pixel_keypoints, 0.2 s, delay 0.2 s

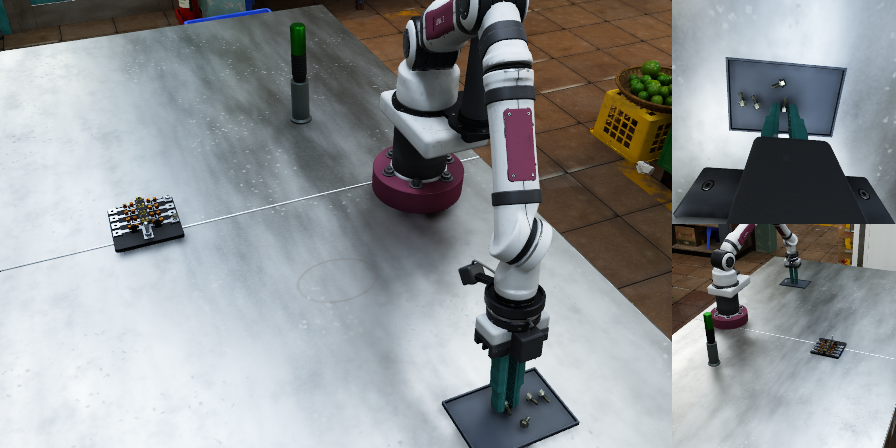R 221 228 846, 6 87 50, -93 24 -30, 11. Camera 728, 0 -77 -63

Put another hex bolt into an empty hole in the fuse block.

R671637490671742491658749495
